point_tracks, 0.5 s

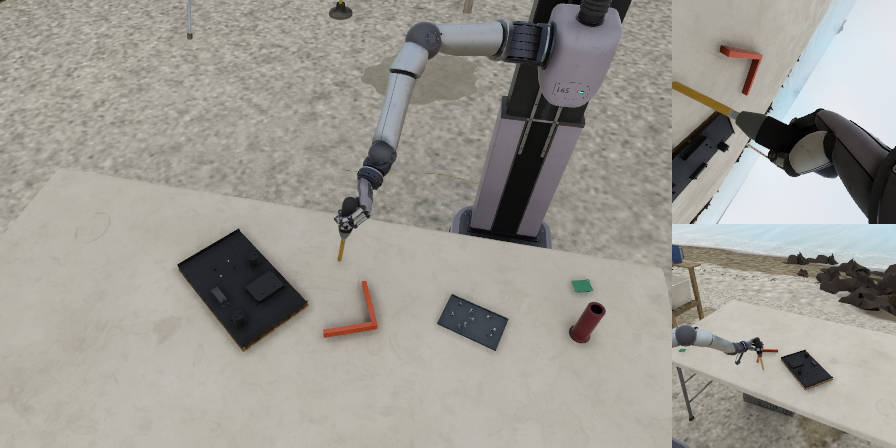R 9 -6 1262, -84 53 8, 38 69 -61, 6, tips 13 30 103, 18 52 104, 4 44 101, -10 45 98. Base. Camera 1125, -1 -65 -76
0: (380.8, 193.7, 1.252)
1: (336.7, 216.7, 1.270)
2: (340.8, 224.1, 1.254)
3: (0.013, 0.030, 0.103)
4: (0.018, 0.052, 0.104)
5: (0.004, 0.044, 0.101)
6: (-0.010, 0.045, 0.098)
base: (0.000, 0.000, 0.000)

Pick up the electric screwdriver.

0: (375.1, 190.3, 1.249)
1: (332.5, 215.8, 1.269)
2: (335.6, 221.3, 1.256)
3: (0.017, 0.055, 0.092)
4: (0.016, 0.025, 0.090)
5: (0.004, 0.042, 0.100)
6: (-0.010, 0.045, 0.099)
